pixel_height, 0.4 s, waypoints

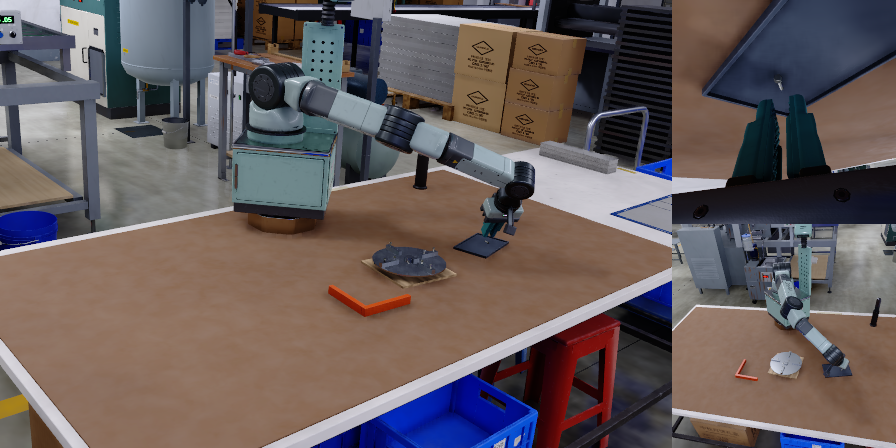R 464 699 1918, -13 82 56, -97 0 -23, 11. Camera 739, 2 35 94, 100 -7 0

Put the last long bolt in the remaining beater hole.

R487236021500499501500
